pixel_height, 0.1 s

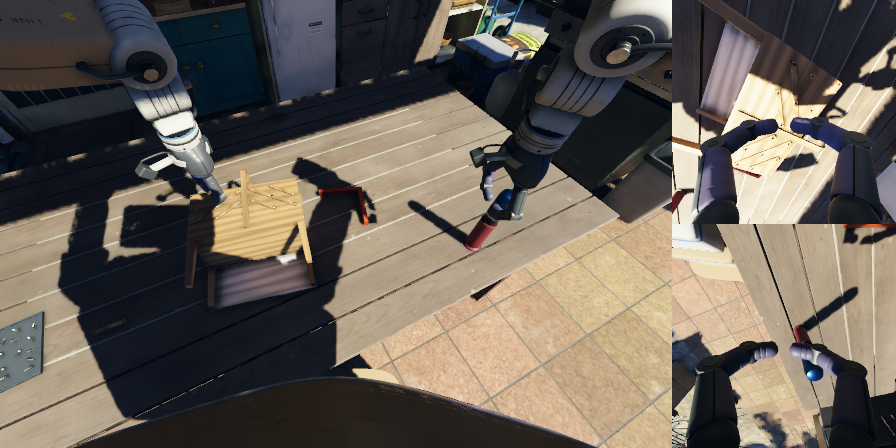R 286 411 327, 0 100 0, -5 0 100, 11, tips 0 -14 130, 0 14 130. L -261 449 388, -6 100 5, -72 -8 69, 12, tips 0 15 130, 0 -14 130. Base. Head 0 55. Camera 661, 0 82 57, 100 0 0

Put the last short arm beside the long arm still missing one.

R488205250500500500501t500500500i500500500 L189190233497520499510t500504500i500495500 B500500500
